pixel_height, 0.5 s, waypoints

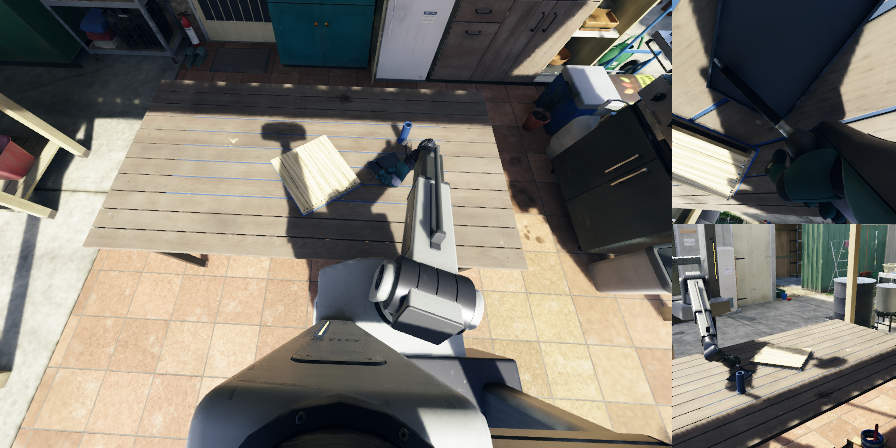R 174 825 529, -95 -7 -32, 0 98 -21, 0, tips 36 66 102, 18 32 74, 5 29 74, -8 26 68, -20 27 68. Base. Camera 884, 0 93 36, 100 0 0

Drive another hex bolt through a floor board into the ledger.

R376179064501499500500t499502499i501500500m500500500r500502487l502501481 B500500500
